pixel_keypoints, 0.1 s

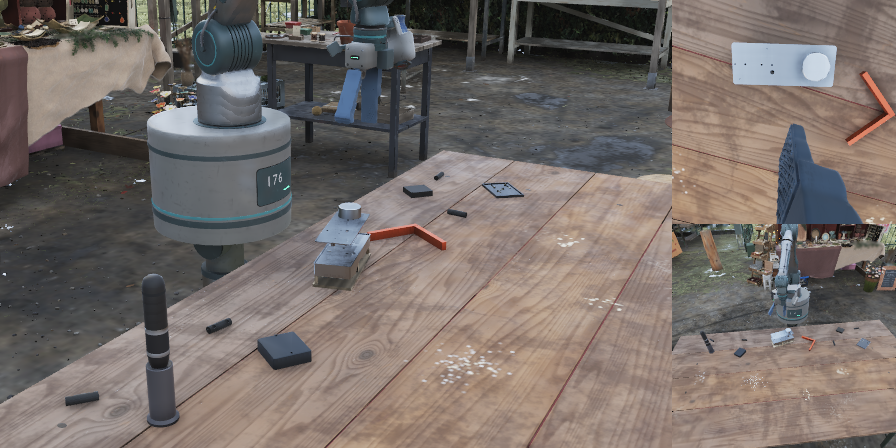R 63 -211 1646, -1 94 35, 49 -30 82, 90. Base. Camera 703, 1 -94 -34

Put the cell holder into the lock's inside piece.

R532248501518347501543331501 B500500500
